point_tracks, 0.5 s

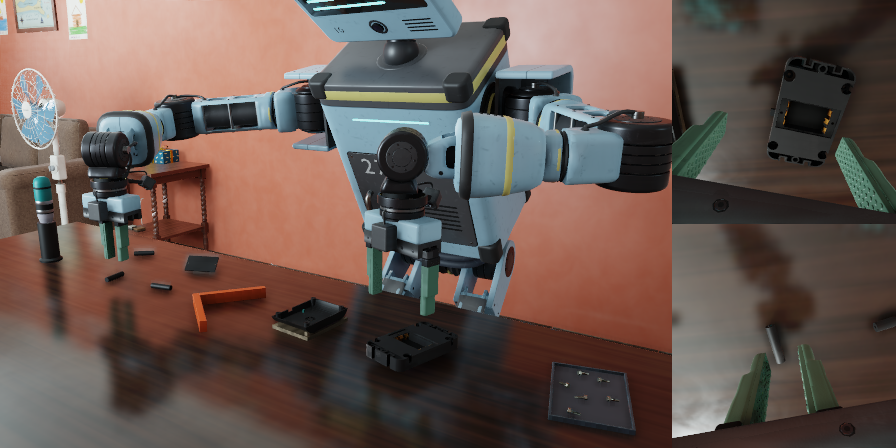R -441 59 1232, 0 97 25, 89 11 -45, 26. L 94 105 900, 1 97 25, 62 19 -76, 98. Base. Camera 414, -1 -97 -25
0: (109.6, 193.8, 1.202)
1: (107.1, 250.8, 1.242)
2: (123.8, 253.9, 1.221)
10: (401.0, 214.7, 0.871)
11: (429.0, 306.0, 0.855)
12: (372.5, 283.7, 0.945)
base: (0.000, 0.000, 0.000)

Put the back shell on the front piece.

0: (110.1, 194.3, 1.202)
1: (107.5, 251.3, 1.243)
2: (124.2, 254.4, 1.222)
10: (404.0, 220.7, 0.869)
11: (432.1, 312.3, 0.853)
12: (375.1, 289.4, 0.943)
